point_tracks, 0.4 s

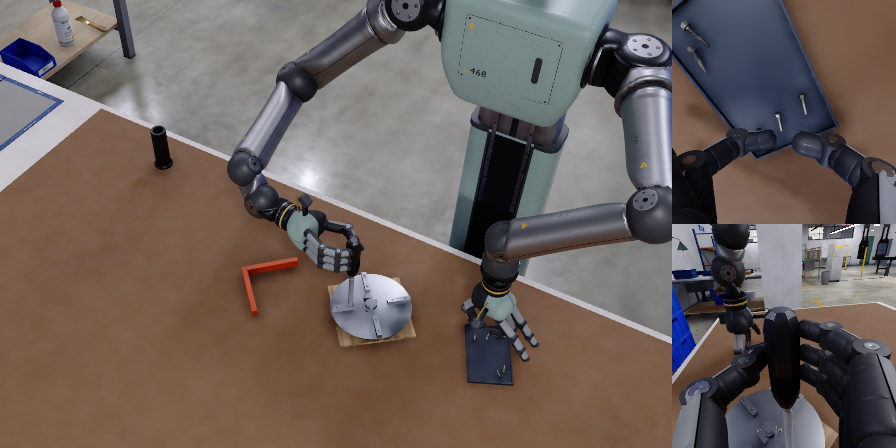R 29 58 1689, 81 46 -36, -58 57 -59, 23, tips 0 -21 145, 23 19 146, 0 19 146, -23 19 147. L 329 232 1784, 1 70 71, -80 -42 43, 12, tips 0 16 129, 23 -102 129, 0 -14 131, -23 -101 131. Base. Camera 1477, 2 -68 -73
0: (302.6, 224.3, 1.731)
1: (354.9, 245.2, 1.701)
2: (343.2, 257.3, 1.676)
3: (0.000, -0.021, 0.145)
4: (0.023, 0.019, 0.146)
5: (0.000, 0.019, 0.146)
6: (-0.023, 0.019, 0.147)
10: (493.2, 294.3, 1.699)
11: (479.7, 326.0, 1.791)
12: (492.6, 333.0, 1.778)
13: (0.000, 0.016, 0.129)
14: (0.023, -0.102, 0.129)
15: (0.000, -0.014, 0.131)
16: (-0.023, -0.101, 0.131)
base: (0.000, 0.000, 0.000)

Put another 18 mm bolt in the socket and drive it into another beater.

0: (302.8, 227.0, 1.737)
1: (352.9, 250.0, 1.703)
2: (345.3, 257.8, 1.686)
3: (0.000, 0.007, 0.132)
4: (0.023, 0.005, 0.141)
5: (0.000, 0.006, 0.142)
6: (-0.023, 0.005, 0.142)
10: (493.2, 294.3, 1.699)
11: (479.6, 325.9, 1.791)
12: (492.6, 333.0, 1.778)
13: (0.000, 0.015, 0.129)
16: (-0.023, -0.103, 0.129)
